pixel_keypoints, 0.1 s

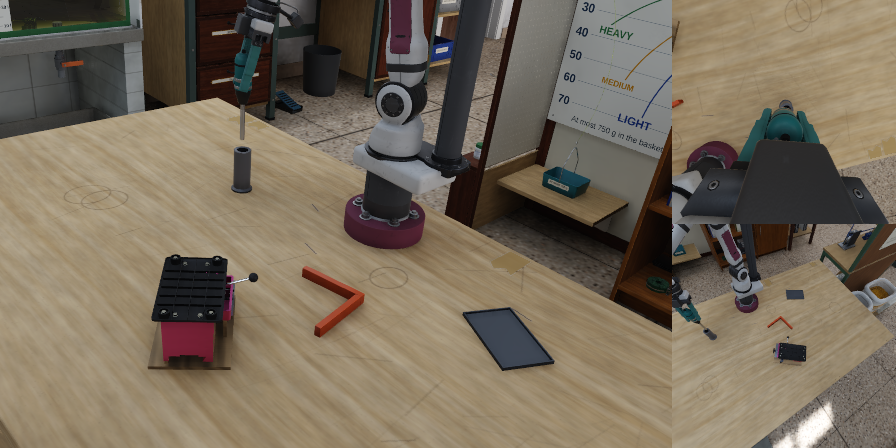R -198 -297 1394, -32 87 36, -39 -47 79, 36. Camera 699, 9 -87 -49

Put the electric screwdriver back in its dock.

R422219514408303525405298504
